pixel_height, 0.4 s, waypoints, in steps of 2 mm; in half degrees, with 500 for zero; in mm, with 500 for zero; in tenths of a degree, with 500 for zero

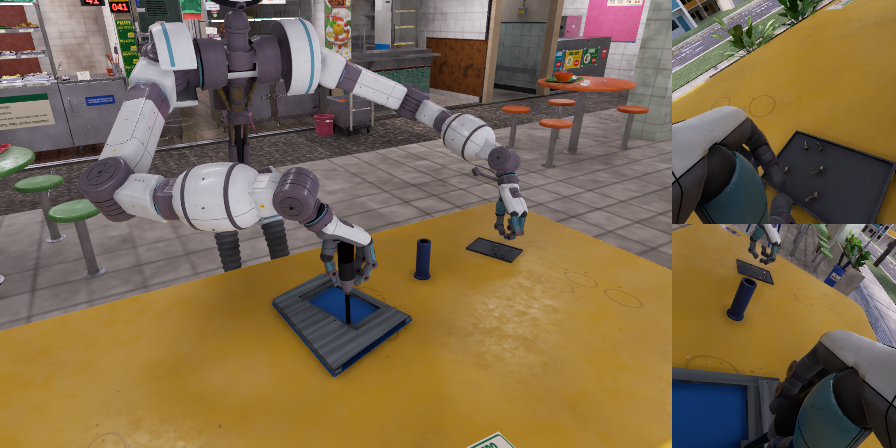R 12 549 910, -3 100 0, 96 3 27, 24, tips 20 31 152, 34 72 154, 9 77 154. L 525 668 1330, -11 99 -5, -27 2 96, 0, tips 24 -43 133, 27 -73 135, 8 -54 93. Base. Camera 1458, -1 42 91, 100 3 0

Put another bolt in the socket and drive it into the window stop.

R347280449500500500485t503531490i497485494m498484493 L504236395500500499501t500500500i500500500m500500500 B501499500
